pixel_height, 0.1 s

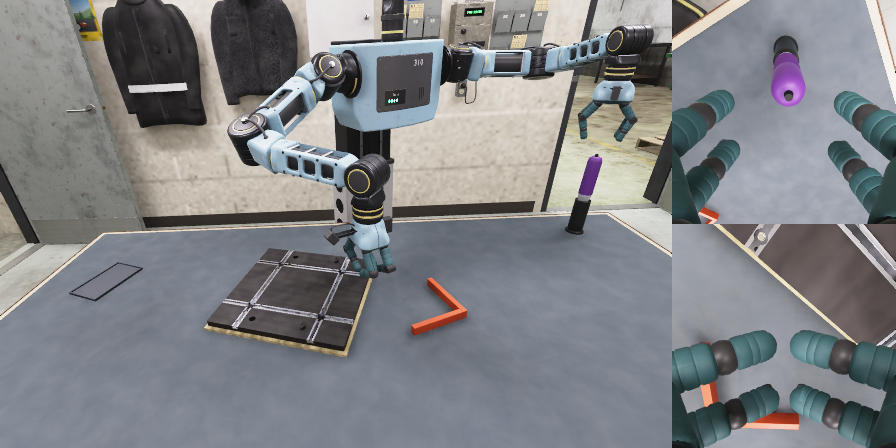R 46 442 614, 0 100 0, -42 0 91, 6, tips 19 -11 109, 19 11 109, -19 11 109, -19 -11 109. L 694 255 946, -1 100 -1, 87 0 -49, 60, tips 18 38 131, 19 -38 131, -19 -38 131, -19 39 131. Base. Camera 548, -2 46 89, 100 5 0

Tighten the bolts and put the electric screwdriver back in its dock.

R367273106500500500501t500500500i500500500m500500500r500500500 L601131298500500500501t500500500i500500500m500499500r500500500 B500500500
